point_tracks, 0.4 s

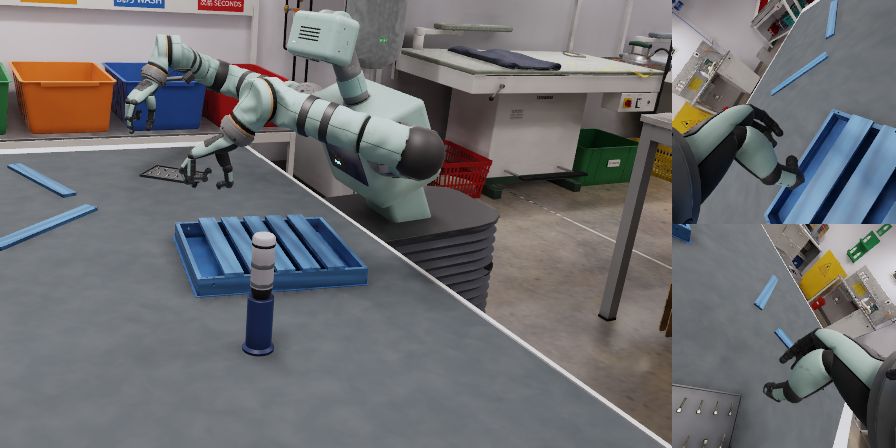R -472 -231 1780, -8 93 35, -61 23 -76, 22, tips 13 15 104, 12 63 106, 5 37 62. L -239 -64 1365, -8 93 35, 99 6 8, 21, tips 13 -16 91, 14 -62 92, 5 -37 62. Base. Camera 567, 9 -93 -35
0: (138.7, 76.8, 1.739)
1: (146.0, 125.7, 1.796)
2: (132.0, 128.0, 1.764)
3: (0.013, 0.015, 0.104)
4: (0.012, 0.063, 0.106)
5: (0.005, 0.037, 0.062)
10: (207.1, 124.6, 1.322)
11: (216.8, 189.0, 1.366)
12: (194.3, 187.6, 1.363)
13: (0.013, -0.016, 0.091)
14: (0.014, -0.062, 0.092)
15: (0.005, -0.037, 0.062)
base: (0.000, 0.000, 0.000)

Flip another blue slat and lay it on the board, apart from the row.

0: (140.4, 75.2, 1.739)
1: (147.2, 124.1, 1.797)
2: (133.2, 126.3, 1.765)
4: (0.012, 0.064, 0.106)
10: (209.0, 122.3, 1.324)
11: (218.4, 186.9, 1.367)
12: (195.9, 185.4, 1.363)
14: (0.013, -0.063, 0.092)
